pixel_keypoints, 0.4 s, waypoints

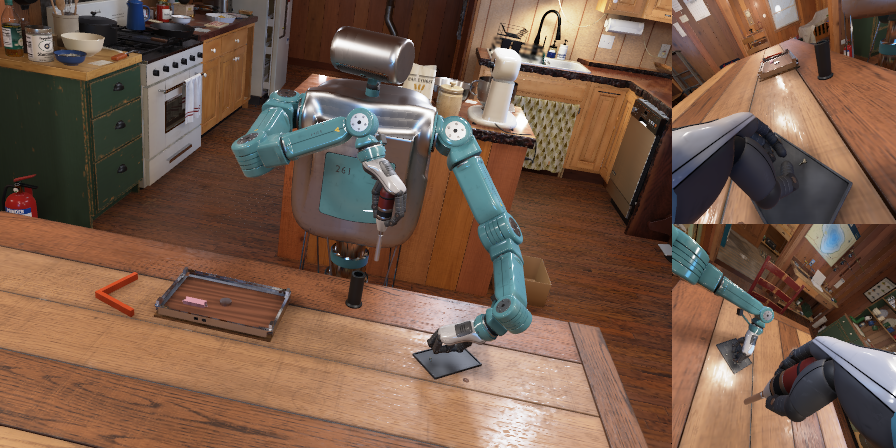R 112 -16 1354, -16 88 45, 70 42 -58, 25, tips 16 26 124, 23 66 125, 6 66 124. L 274 322 1464, -13 68 72, 99 6 12, 2, tips 18 -35 107, 18 -60 108, 7 -43 74. Base. Camera 911, 12 -89 -44

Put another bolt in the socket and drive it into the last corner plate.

R557417500542483497552491503t503533487i497486495m500485493 L621648508612687508601687506t500500500i500500500m500500500
